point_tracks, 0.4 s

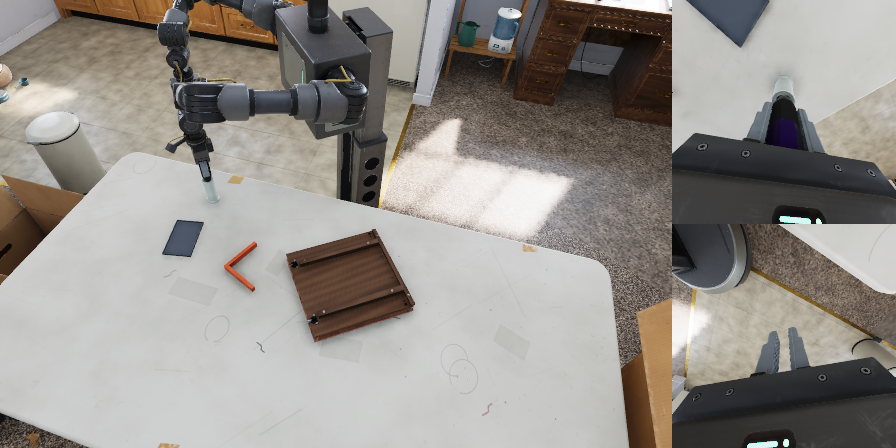R -553 -455 1689, 0 64 77, -92 29 -25, 14. L -450 -186 1493, -2 66 75, -39 -70 60, 33. Base. Camera 1166, 1 -65 -76
0: (184.0, 77.5, 1.598)
1: (196.5, 104.4, 1.694)
2: (187.6, 106.4, 1.685)
10: (195.8, 140.6, 1.402)
11: (202.0, 163.8, 1.509)
12: (205.2, 173.5, 1.477)
base: (0.000, 0.000, 0.000)

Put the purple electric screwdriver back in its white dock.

0: (184.1, 77.5, 1.597)
1: (196.6, 104.3, 1.693)
2: (187.7, 106.3, 1.685)
10: (196.0, 140.6, 1.402)
11: (201.5, 161.7, 1.516)
12: (206.3, 175.6, 1.470)
base: (0.000, 0.000, -0.001)
